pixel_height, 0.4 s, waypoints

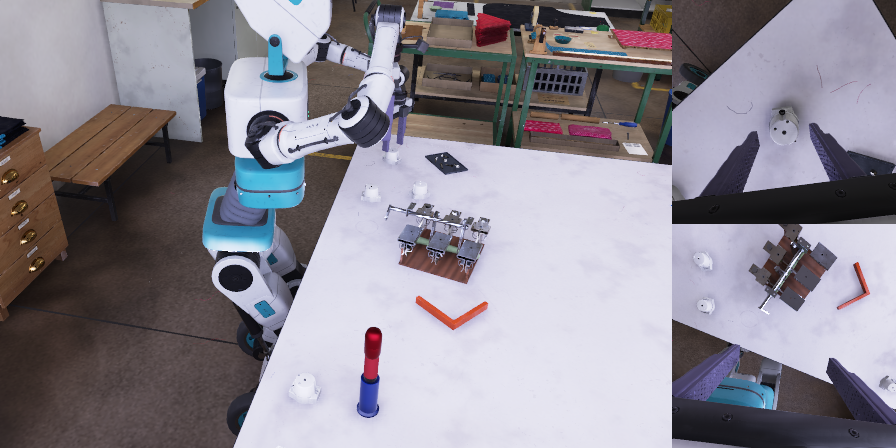R 132 628 1417, 0 100 1, 5 1 -100, 128. L 232 973 2013, 0 100 0, 67 0 74, 74. Base. Camera 1041, 1 55 83, 100 -2 0

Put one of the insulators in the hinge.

R381122413 L391156017 B500500500
